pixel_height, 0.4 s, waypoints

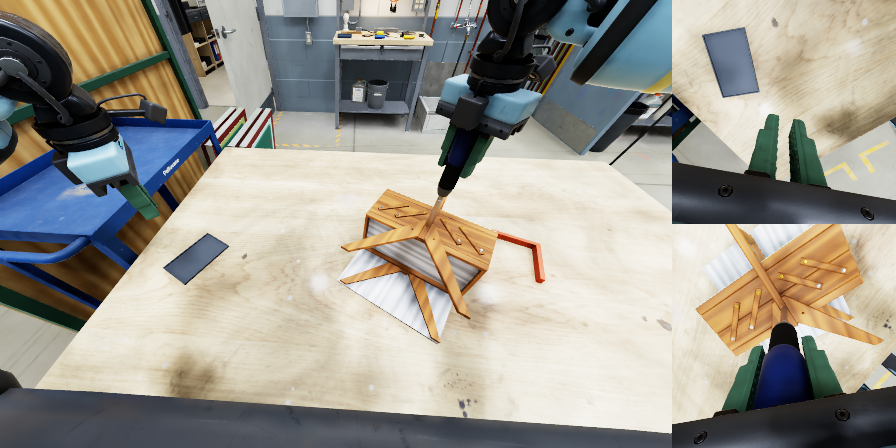R 208 218 338, 1 100 0, 59 0 -81, 34. L -318 264 276, 0 100 0, 60 0 -80, 12. Base. Head 3 48. Camera 546, 0 74 67, 100 0 0

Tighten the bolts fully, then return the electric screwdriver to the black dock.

R454164326500500500490 L148207282 B500500500
